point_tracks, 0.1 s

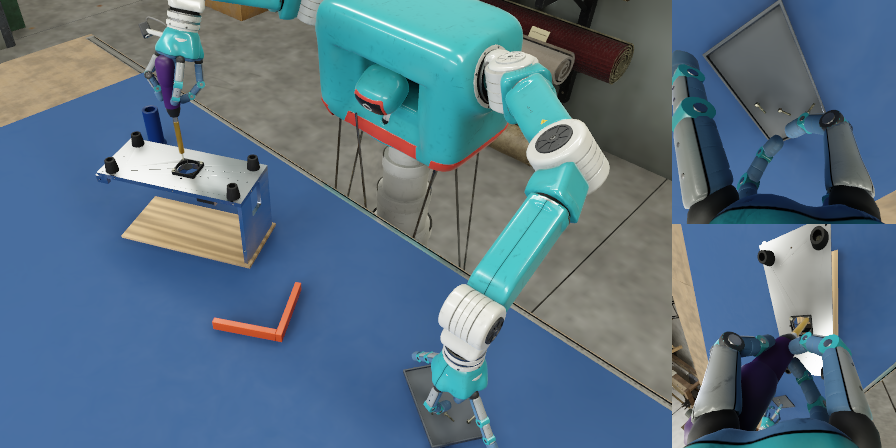R -303 -236 1169, -21 92 33, 93 9 35, 23, tips 0 -22 121, 16 0 118, 0 15 118, -20 0 120. L 182 283 984, 0 74 67, 86 -33 38, 8, tips 0 11 111, 96 0 109, 0 -11 111, -96 0 109. Base. Camera 910, 1 -75 -66
0: (181.2, 31.3, 1.129)
1: (161.0, 95.1, 1.161)
2: (184.8, 98.7, 1.176)
3: (0.000, -0.022, 0.121)
4: (0.016, 0.000, 0.118)
5: (0.000, 0.015, 0.118)
6: (-0.020, 0.000, 0.120)
10: (461.4, 357.5, 0.903)
11: (457.9, 399.3, 0.989)
12: (443.7, 407.3, 0.978)
13: (0.000, 0.011, 0.111)
14: (0.096, 0.000, 0.109)
15: (0.000, -0.011, 0.111)
16: (-0.096, 0.000, 0.109)
base: (0.000, 0.000, 0.000)

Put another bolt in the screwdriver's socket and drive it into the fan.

0: (181.2, 30.3, 1.130)
1: (165.0, 94.6, 1.165)
2: (180.8, 97.1, 1.175)
3: (0.000, 0.003, 0.105)
4: (-0.006, -0.011, 0.104)
5: (-0.002, 0.000, 0.110)
6: (0.010, -0.010, 0.098)
10: (461.5, 357.4, 0.903)
11: (458.0, 399.2, 0.989)
12: (443.7, 407.2, 0.978)
16: (-0.097, 0.000, 0.108)
